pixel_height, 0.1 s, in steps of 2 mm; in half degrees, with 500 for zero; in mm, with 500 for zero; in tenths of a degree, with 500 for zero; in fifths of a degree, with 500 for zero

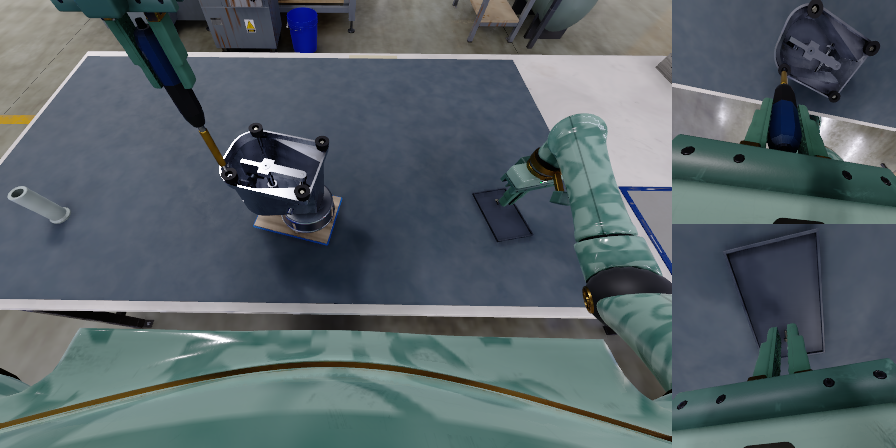R 437 548 356, 0 100 -1, -98 0 -21, 10. L -203 193 308, 0 100 -1, 100 0 -2, 28. Base. Head 1 62. Camera 1350, 0 89 46, 100 0 0

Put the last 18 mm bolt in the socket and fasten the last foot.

R507199401500500500501 L170075577500500500490 B500500500
